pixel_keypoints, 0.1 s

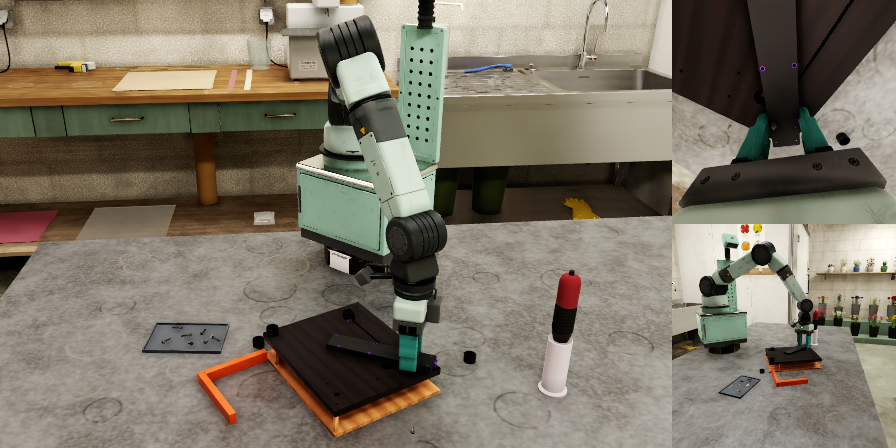R 126 222 1100, 1 92 40, 27 -39 88, 41. Camera 712, 0 -92 -40

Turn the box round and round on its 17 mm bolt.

R573601499570707504570681496
